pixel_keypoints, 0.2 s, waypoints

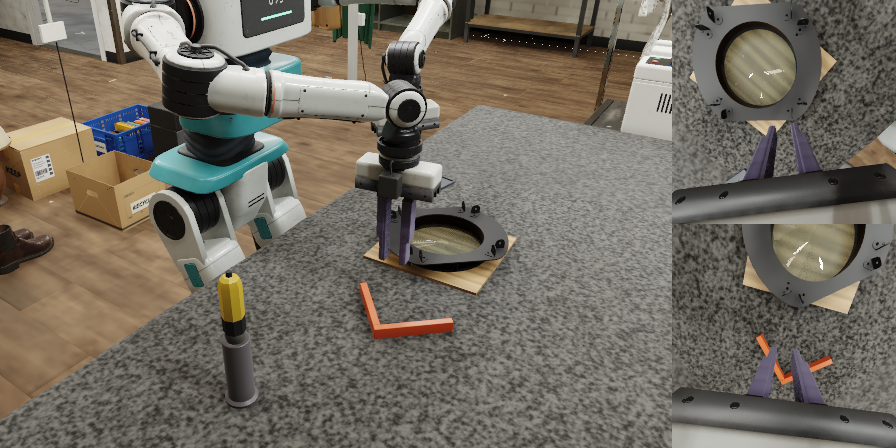R 98 50 1007, 0 88 47, 90 20 -39, 25. L 145 -87 1248, 6 87 49, -97 17 -19, 24. Base. Camera 1400, 0 -87 -49

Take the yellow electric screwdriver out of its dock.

R573439515557531514582539515 L572350513562433512580428514 B500500486
